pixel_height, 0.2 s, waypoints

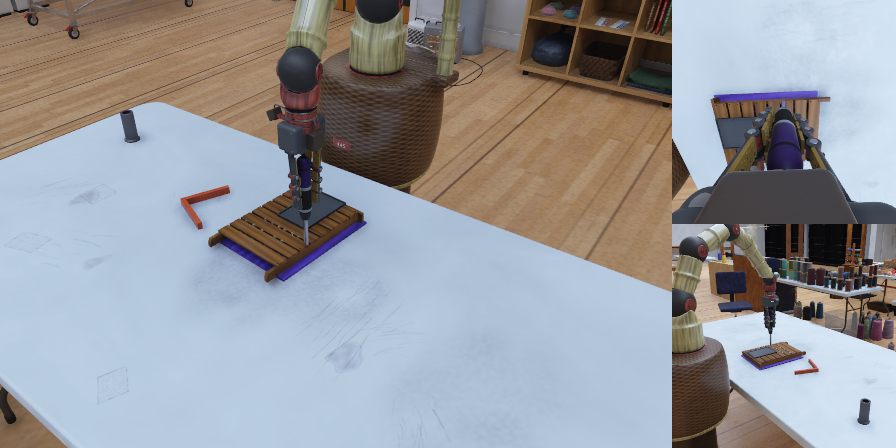R -68 661 1041, 0 100 0, -65 0 -76, 29. Base. Camera 828, 0 58 82, 100 0 0

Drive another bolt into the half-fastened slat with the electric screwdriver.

R303197163500501500471 B500499500
